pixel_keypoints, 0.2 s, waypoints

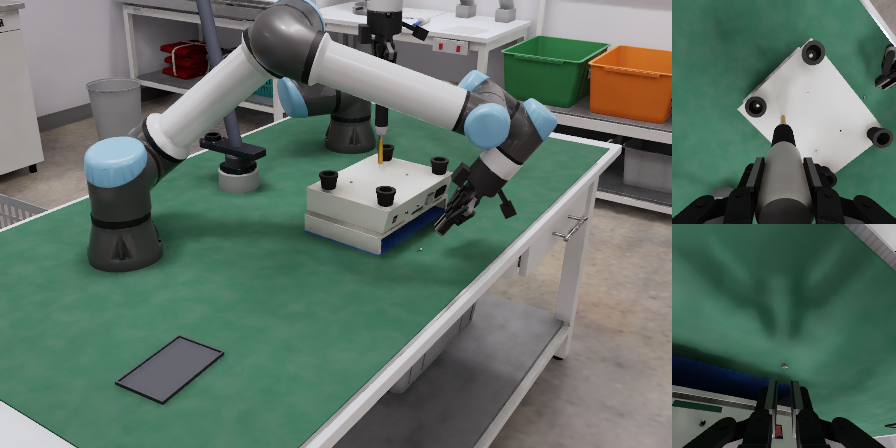R 225 -3 1501, -58 72 39, -8 43 -90, 12. L 102 -315 1604, 0 91 42, 19 41 -89, 34. Camera 704, 1 -90 -43

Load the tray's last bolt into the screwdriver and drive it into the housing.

R646432500608491500608501500 L547200500547287503542280497
